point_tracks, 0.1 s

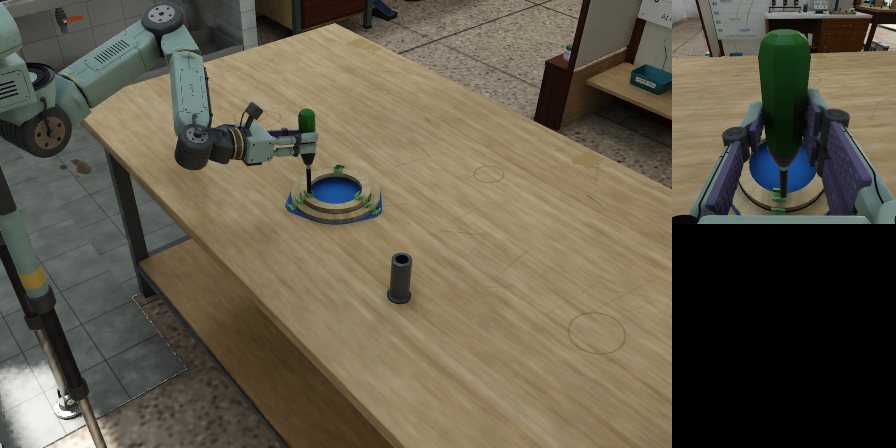R -68 -184 1430, 85 -14 50, 49 54 -69, 33. Base. Camera 927, 0 -78 -62
0: (251.8, 141.4, 1.370)
1: (297.6, 131.6, 1.448)
2: (308.9, 142.8, 1.412)
base: (0.000, 0.000, 0.000)

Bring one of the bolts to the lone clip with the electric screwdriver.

0: (252.3, 141.2, 1.371)
1: (299.5, 132.8, 1.445)
2: (307.9, 141.0, 1.417)
